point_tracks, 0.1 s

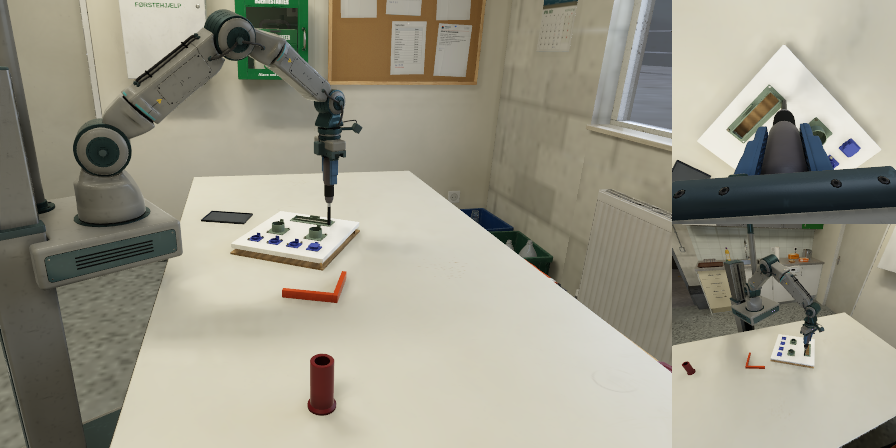R -18 -134 1491, 0 93 36, 48 31 -82, 34. Base. Camera 569, 2 -94 -34
0: (328.7, 137.4, 1.449)
1: (324.6, 175.5, 1.513)
2: (333.2, 179.9, 1.469)
base: (0.000, 0.000, 0.000)

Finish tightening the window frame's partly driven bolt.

0: (328.6, 138.8, 1.450)
1: (327.2, 178.2, 1.501)
2: (330.5, 179.8, 1.485)
